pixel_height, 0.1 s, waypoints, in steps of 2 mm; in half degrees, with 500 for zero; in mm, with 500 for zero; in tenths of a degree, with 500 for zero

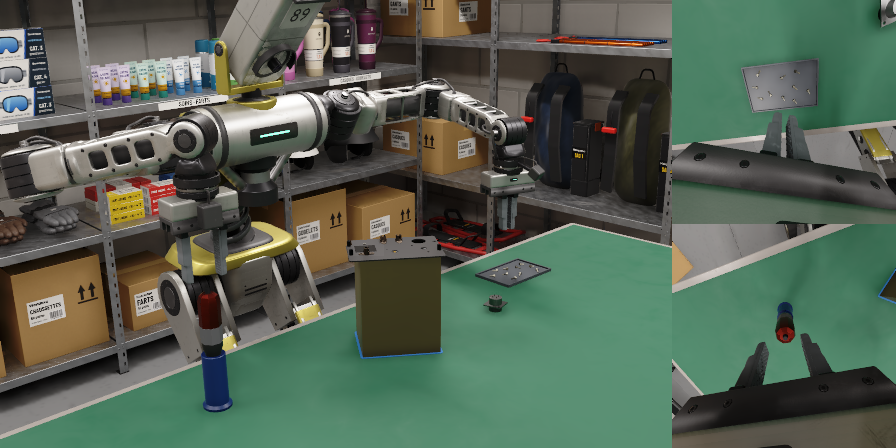R -218 427 1156, 0 100 -1, 81 1 59, 46. L 362 545 1713, 0 100 0, -94 0 -33, 8. Base. Camera 1420, -1 30 95, 100 4 0

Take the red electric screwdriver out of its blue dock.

R206292477500501500501 L506222437500500500501 B500500500
